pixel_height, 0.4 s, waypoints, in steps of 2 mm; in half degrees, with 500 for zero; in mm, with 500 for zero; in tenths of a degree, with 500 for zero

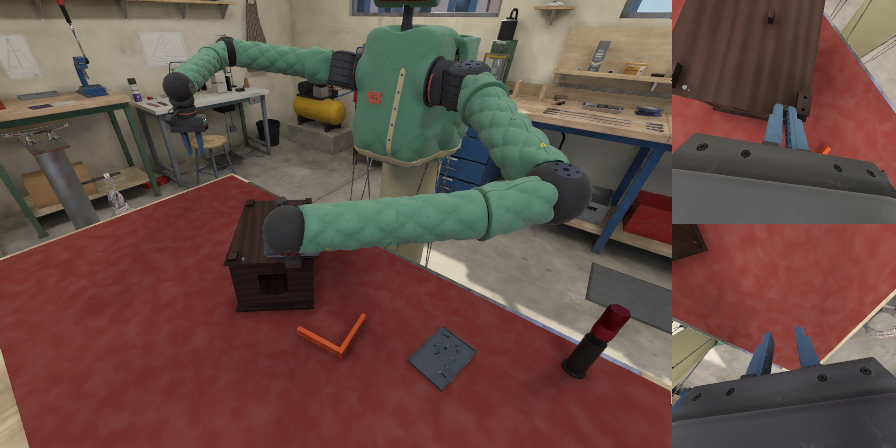R -490 393 1027, 1 100 0, -100 1 -8, 30. L -92 476 566, -5 79 62, 100 0 8, 6. Base. Camera 1434, 1 56 83, 100 -1 0

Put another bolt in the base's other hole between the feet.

R195150521500500500500 L295254478500500500494
